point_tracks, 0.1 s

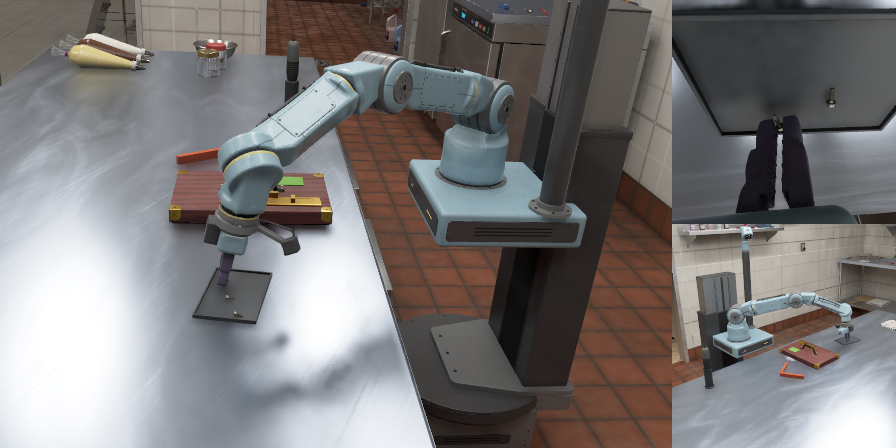R -180 83 1110, -27 88 38, 14 43 -89, 6. Base. Camera 586, 7 -90 -43
0: (238.7, 207.8, 1.064)
1: (222.1, 270.9, 1.121)
2: (222.0, 279.0, 1.098)
base: (0.000, 0.000, 0.000)

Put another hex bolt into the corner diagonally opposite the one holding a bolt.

0: (238.4, 195.3, 1.056)
1: (222.3, 260.0, 1.112)
2: (221.5, 266.1, 1.095)
